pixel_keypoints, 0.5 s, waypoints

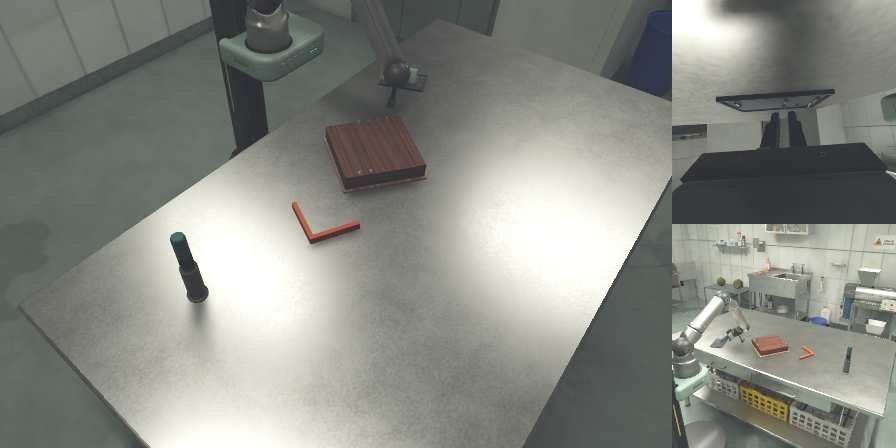R 212 -485 1627, 18 -26 95, -98 -17 14, 11. Base. Camera 933, 0 -66 -75

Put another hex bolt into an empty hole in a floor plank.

R560284528569277521560275522 B500501500
